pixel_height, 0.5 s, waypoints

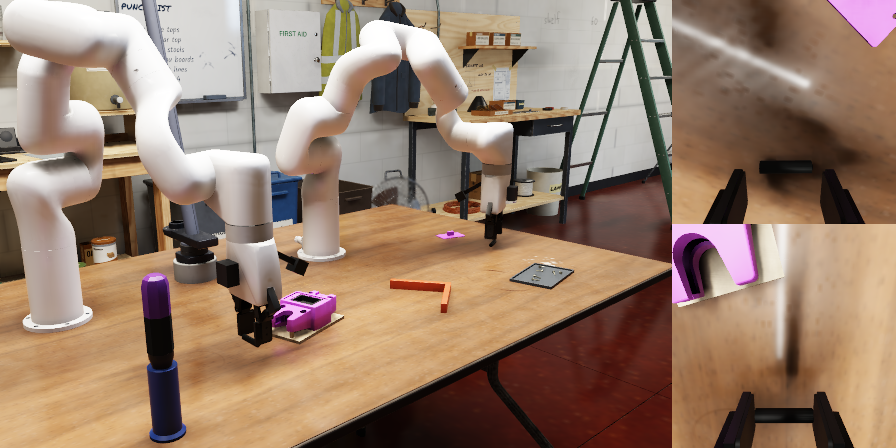R -141 409 974, 0 100 0, 65 0 -76, 42. L 419 425 1653, 0 100 0, 46 0 89, 53. Camera 472, 0 24 97, 100 2 0

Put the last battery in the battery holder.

R268298093500601501490 L493227048500500501500
